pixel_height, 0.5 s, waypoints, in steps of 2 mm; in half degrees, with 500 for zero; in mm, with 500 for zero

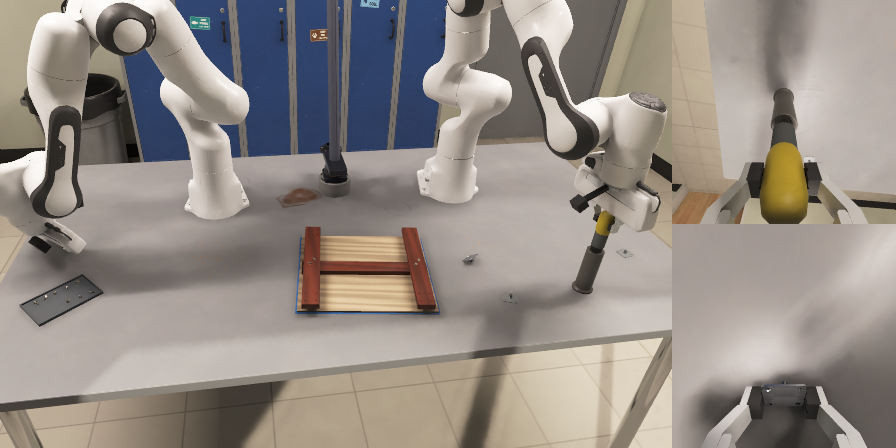R -678 800 1100, 23 89 39, 85 1 -53, 33. L 615 620 975, 3 100 2, -33 -1 94, 34. Camera 1576, 1 55 84, 100 -2 0

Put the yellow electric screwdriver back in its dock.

R067243388500500500490 L604222476499500500522
